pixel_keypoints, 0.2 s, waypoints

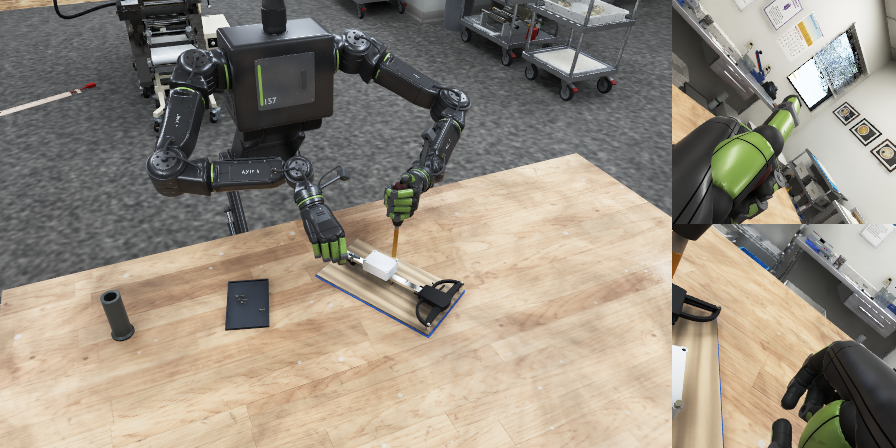R 1 88 1205, 15 91 40, 41 31 -86, 2, tips 18 34 106, 18 60 108, 7 44 74, -10 40 66, -21 39 59. L 82 -61 1120, -92 14 -36, -38 -48 79, 0, tips 66 -94 79, 21 -39 75, 5 -32 66, -11 -31 65, -29 -44 75. Base. Camera 907, 1 -79 -62

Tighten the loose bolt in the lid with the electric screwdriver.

R491484500499555498501558503t500501500i500500500m500499500r500500500l500500500 L590447502540455502544461502t498499501i500500496m500497496r500498496l500500498 B500500500
